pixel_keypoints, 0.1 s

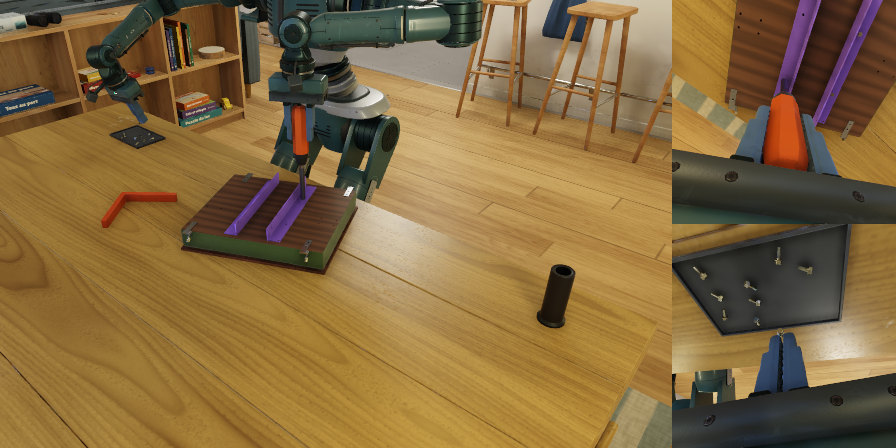R -578 -315 1679, 30 68 66, -76 -25 60, 2. L -74 -188 1170, 0 85 52, -97 -11 19, 30. Base. Camera 661, 0 -85 -52

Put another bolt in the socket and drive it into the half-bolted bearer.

R291284484315340479313341476 L461282502459366499468367504 B500500500
